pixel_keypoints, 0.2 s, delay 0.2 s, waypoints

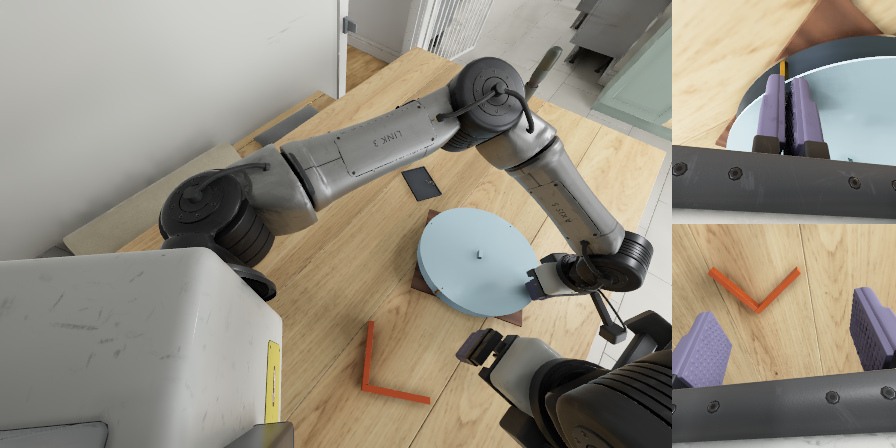R 199 181 291, 12 38 92, 70 62 -35, 94. L 432 142 552, -1 49 87, -100 4 -3, 5. Base. Camera 615, 0 -50 -87

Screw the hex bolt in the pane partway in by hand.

R757785496630677499725805496 L745569500694595504703600496 B500500499
